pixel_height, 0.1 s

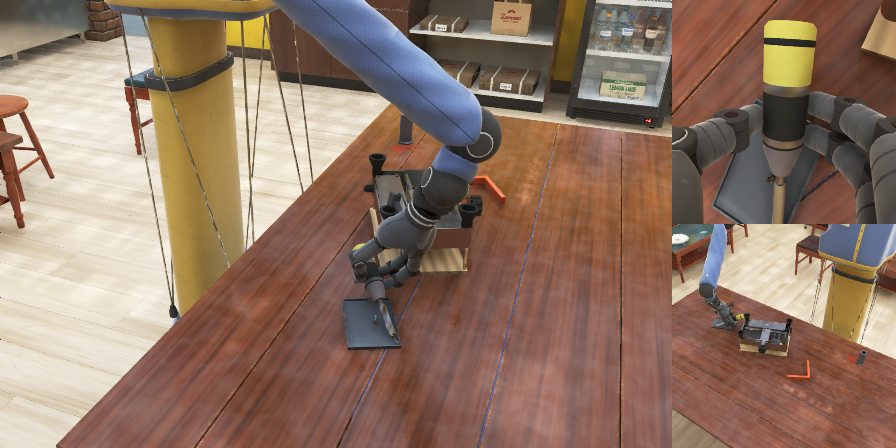R 76 694 1048, -41 87 28, 88 29 39, 31, tips 0 -27 176, 15 27 178, -15 27 178. Base. Camera 757, 0 48 87, 100 -1 0

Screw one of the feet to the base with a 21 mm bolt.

R371275064500496500485t500519493i500483494m500482494 B500500500
